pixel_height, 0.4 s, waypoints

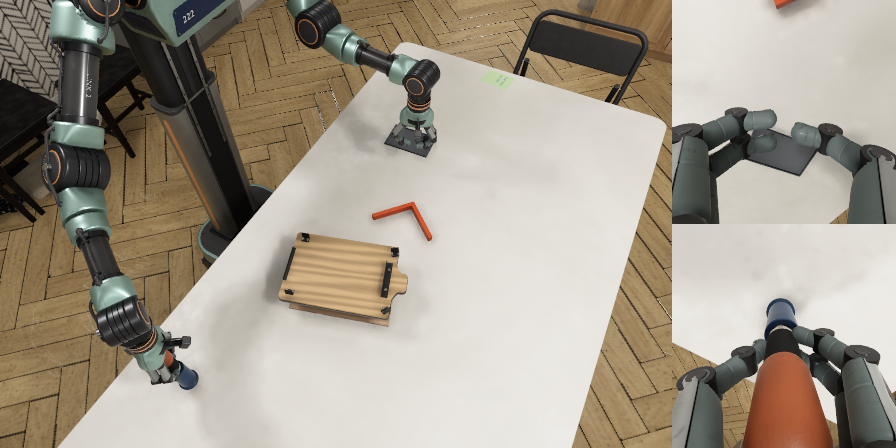R -416 966 284, 0 100 -4, 14 -4 -99, 18, tips 0 -22 144, 12 15 146, -12 12 146. L 174 949 902, 0 100 1, -99 0 12, 11, tips 0 15 130, 12 -14 131, -12 -13 131. Base. Camera 1088, -4 83 56, 100 5 0

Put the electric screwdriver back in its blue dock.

R170365120500500500485t500531484i500474486m500476488 L412144139500500500501t500499499i500499501m500500499 B500500500
